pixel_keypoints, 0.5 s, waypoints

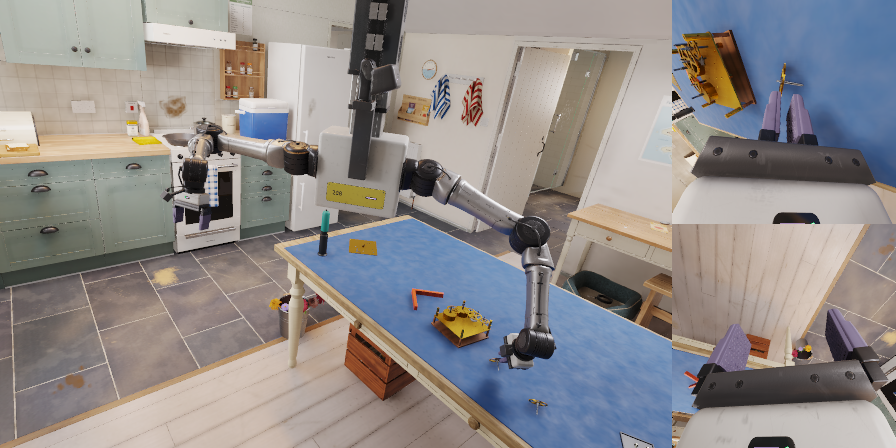R -477 -6 1290, -16 96 23, -92 -23 31, 94. L 539 420 1239, -10 51 86, -4 86 -51, 12. Base. Camera 884, 10 -92 -39

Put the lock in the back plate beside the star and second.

R358443500 L681686529664706527662691527 B500500500
